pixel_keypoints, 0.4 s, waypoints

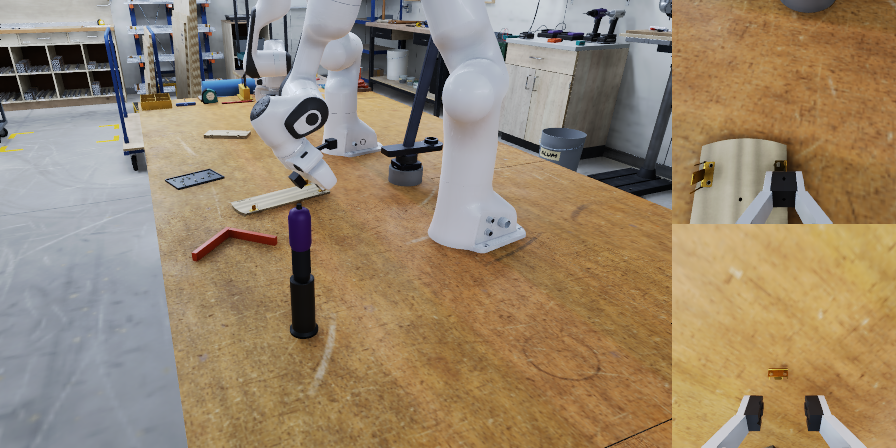R -242 -465 2004, 1 90 43, 87 21 -45, 35. L -43 -108 1306, 48 59 65, 56 36 -74, 0. Camera 509, 0 -90 -44

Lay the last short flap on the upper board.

R441289502437332502448334502 L460395500486442498480437502
